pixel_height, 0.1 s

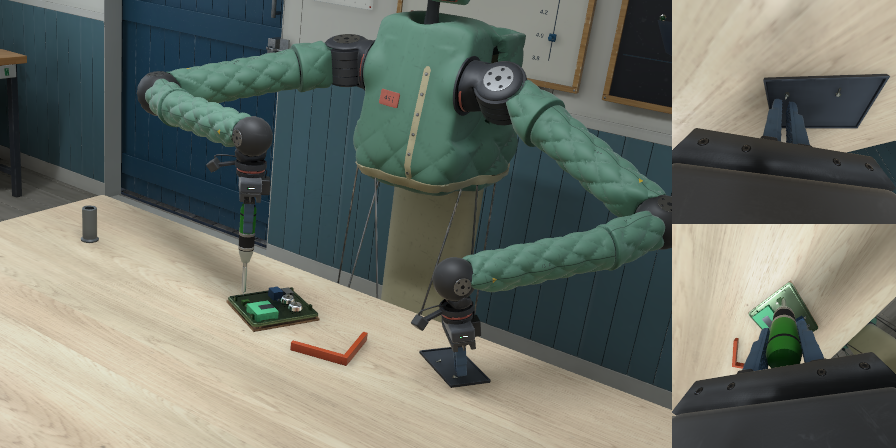R -139 685 1782, 0 100 0, -13 0 99, 36. L 345 869 1532, 21 98 2, -9 0 100, 8. Base. Camera 898, 3 35 94, 100 -9 0

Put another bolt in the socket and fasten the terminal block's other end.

R246227203500500500490 L460367029500500500501 B500500500
